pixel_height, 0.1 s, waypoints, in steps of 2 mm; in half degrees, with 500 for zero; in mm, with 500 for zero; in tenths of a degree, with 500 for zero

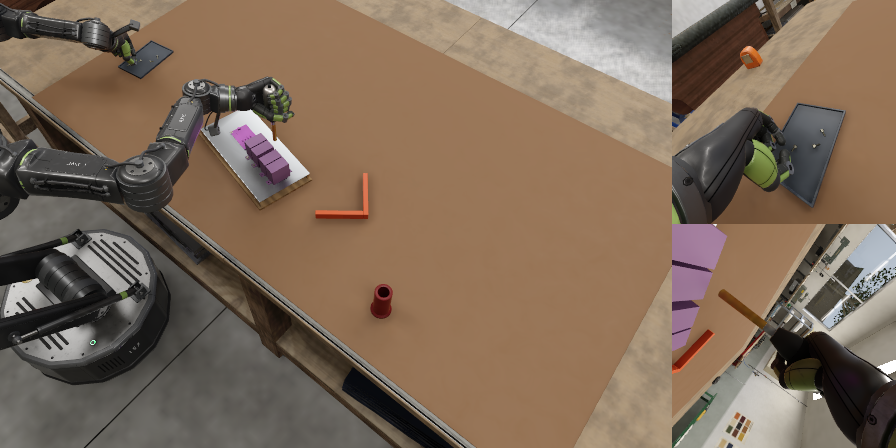R -105 899 890, 86 9 -50, 49 12 86, 0, tips 36 65 102, 20 36 70, 5 35 70, -9 31 65, -22 30 62. L -630 1088 1315, 18 98 10, 28 4 -96, 0, tips 17 -36 106, 18 -58 108, 7 -43 74, -10 -40 66, -21 -38 59. Base. Camera 1863, 0 84 54, 100 0 0

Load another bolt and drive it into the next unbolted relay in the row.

R292114482500500501500t498505497i502508486m500509488r499510487l501510488 L136060384500510500501t500500500i501500500m500500500r500500500l500499499 B500501500
